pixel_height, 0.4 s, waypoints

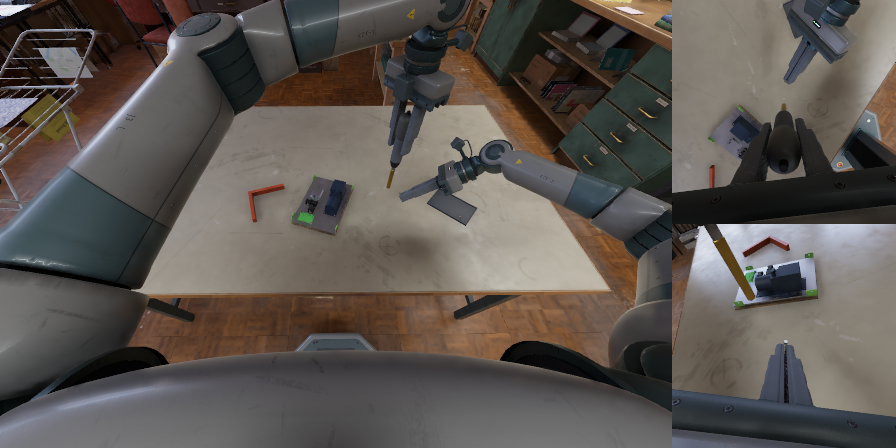R 221 562 475, -76 65 4, 34 35 87, 2. L 154 351 463, 0 100 -1, 57 -1 -82, 34. Base. Head -1 56. Camera 643, 0 84 55, 100 0 0

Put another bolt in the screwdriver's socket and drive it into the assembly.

R395197086531484518498 L397148278501501499490 B500499500 E499500
